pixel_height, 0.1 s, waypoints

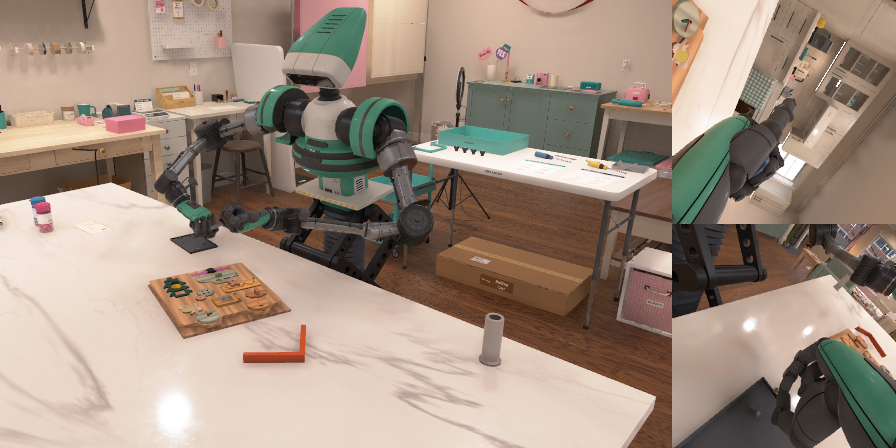R -397 684 1752, 15 99 -7, 88 -16 -44, 0, tips 18 39 106, 20 52 108, 6 45 65, -10 42 58, -22 41 53. L -274 441 1409, -66 -74 -14, 46 -54 71, 0, tips 65 -95 79, 22 -37 74, 5 -36 73, -11 -29 66, -28 -39 71. Base. Camera 713, 1 34 94, 100 -2 0

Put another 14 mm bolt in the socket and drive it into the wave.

R208238036t500503499i500497499m500499501r500499501l500500500 L222198272499500499500t499500500i500498495m500497494r500497494l500499498
